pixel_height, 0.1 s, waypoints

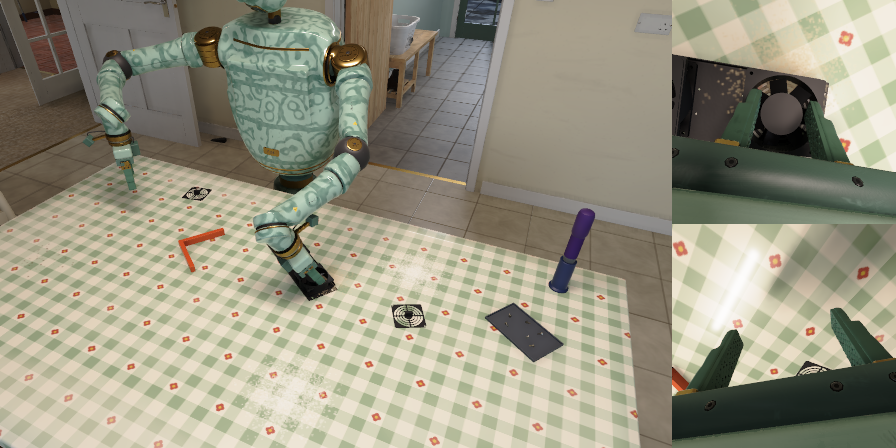R -625 710 1230, 0 100 0, -40 0 92, 88. L -48 789 885, 45 86 23, 45 0 -89, 45. Base. Camera 821, 0 58 81, 100 -1 0

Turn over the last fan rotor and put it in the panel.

R130177111500500499500 L314268047499500499500 B500500500
